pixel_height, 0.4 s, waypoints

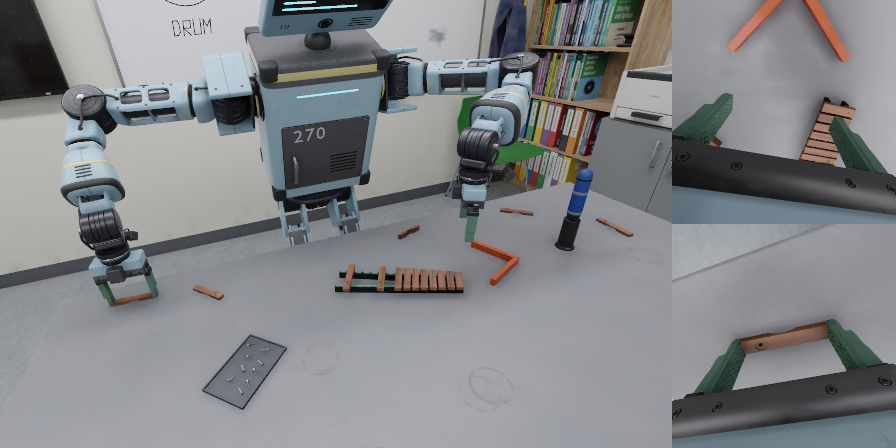R -559 572 703, 0 100 0, 97 0 26, 92. L 301 463 784, -1 100 0, -20 0 -98, 110. Base. Camera 585, -3 49 87, 100 7 0

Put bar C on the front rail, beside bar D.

R132293021500500500492 L466224122 B500500500
